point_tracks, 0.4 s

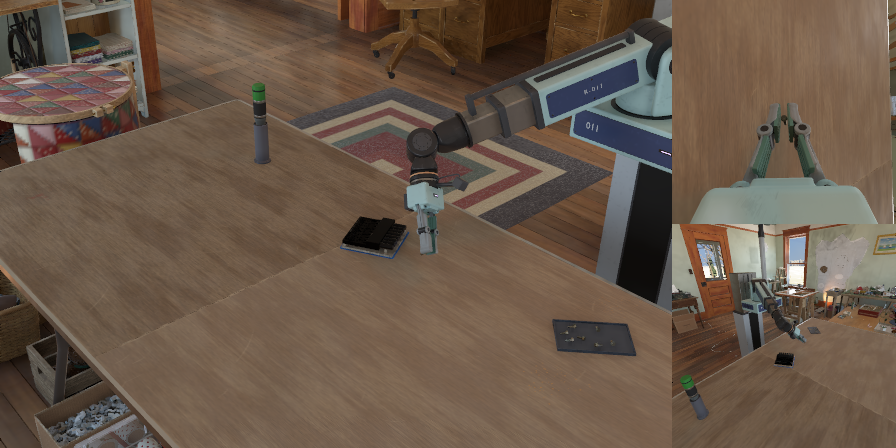R 199 49 1812, 4 96 -27, -63 -18 -75, 8. Base. Camera 1040, -1 -86 -50
0: (424.1, 192.5, 1.845)
1: (431.5, 247.0, 1.823)
2: (424.3, 244.8, 1.802)
base: (0.000, 0.000, 0.000)

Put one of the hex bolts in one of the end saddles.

0: (394.9, 184.3, 1.931)
1: (394.5, 232.0, 1.877)
2: (383.0, 228.7, 1.872)
